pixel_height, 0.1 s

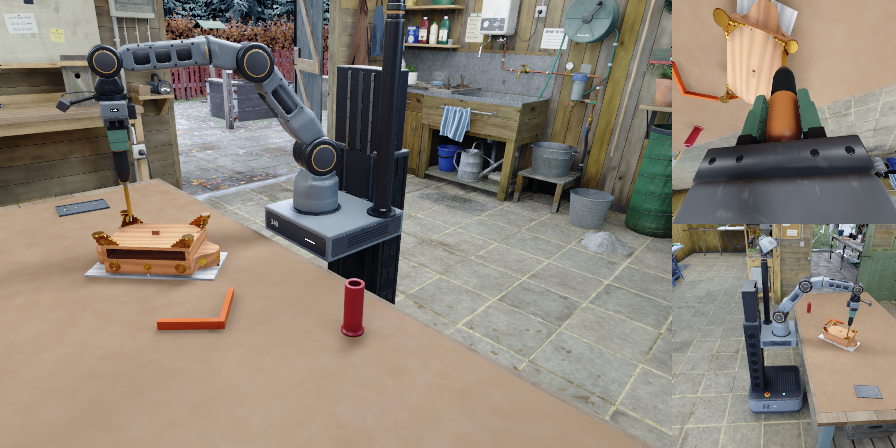R -518 252 1070, 0 100 1, -49 -1 87, 34. Base. Camera 549, 1 39 92, 100 -3 0

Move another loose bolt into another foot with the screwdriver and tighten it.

R118143296500500500486 B500500500
